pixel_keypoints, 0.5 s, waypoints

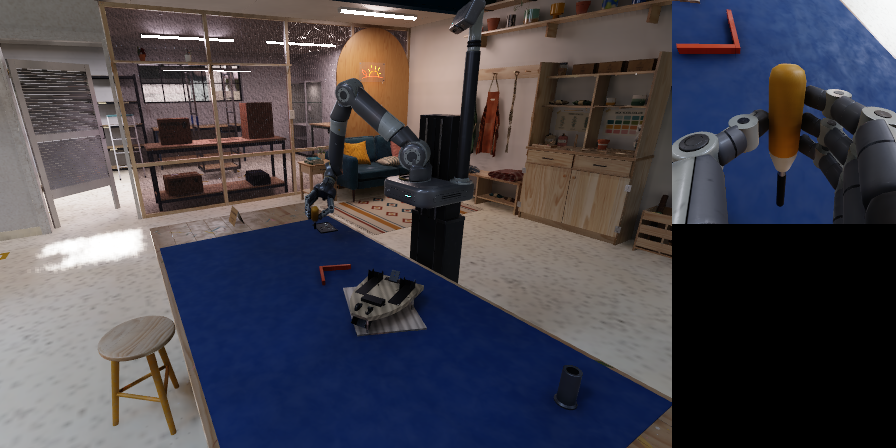R -95 -48 1714, -31 83 -47, -95 -29 11, 28, tips 0 -26 174, 30 26 177, 0 26 177, -30 26 177. Base. Camera 690, -2 -94 -33

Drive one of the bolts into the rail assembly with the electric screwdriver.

R492450570485481585479478586t500523491i500487496m500488496r500487496 B500500500
